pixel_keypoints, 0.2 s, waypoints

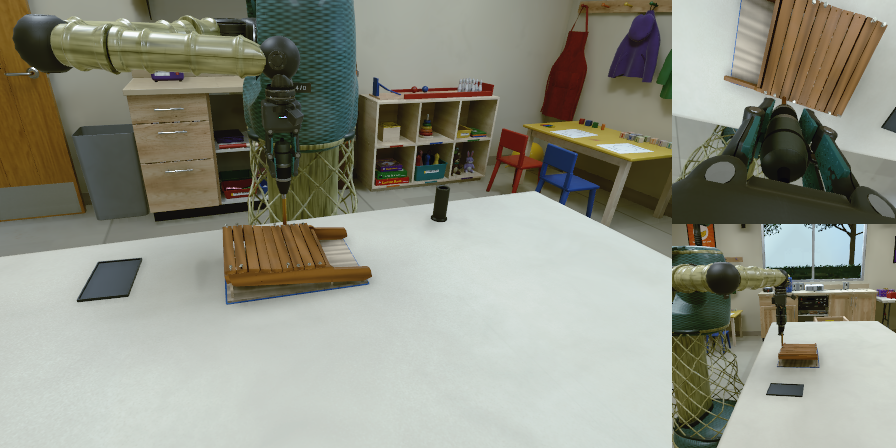R -123 -133 940, -2 90 44, -97 10 -24, 35. Base. Camera 517, 2 -89 -45

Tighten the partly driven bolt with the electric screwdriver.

R443334499455412498436414501 B500500500
